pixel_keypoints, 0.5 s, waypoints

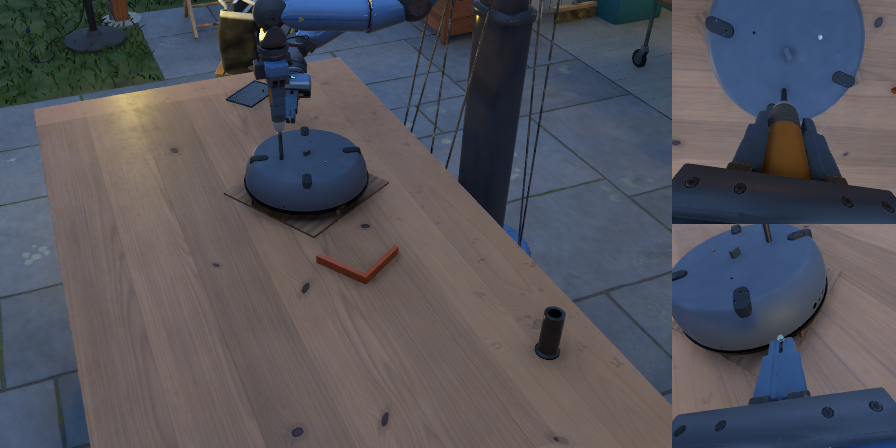R -121 -284 2092, -5 93 -37, -100 -3 6, 2. L -135 -273 1822, 3 81 59, 24 56 -79, 34. Base. Camera 1855, -1 -81 -59

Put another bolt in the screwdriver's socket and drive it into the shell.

R457282500456340500451339500 L436239497442318499439305494 B500500500
